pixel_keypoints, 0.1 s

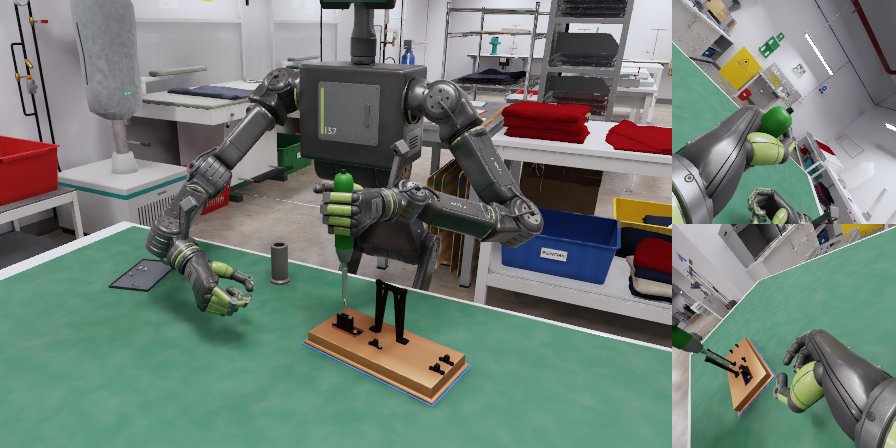R -151 132 981, 92 34 18, -1 49 -87, 4, tips 17 33 107, 18 61 108, 6 43 74, -10 40 66, -21 39 59. L -48 -42 894, -99 -4 -10, -9 -24 97, 0, tips 36 -63 103, 20 -36 70, 6 -35 70, -9 -31 65, -22 -29 64. Base. Camera 562, 1 -93 -36

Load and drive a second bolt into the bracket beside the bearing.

R355574500419600498417609503t500500500i500499500m500500500r500500500l500500500 L558484481487481475489484474t499498498i501491487m500490485r498487488l499490484 B500500500
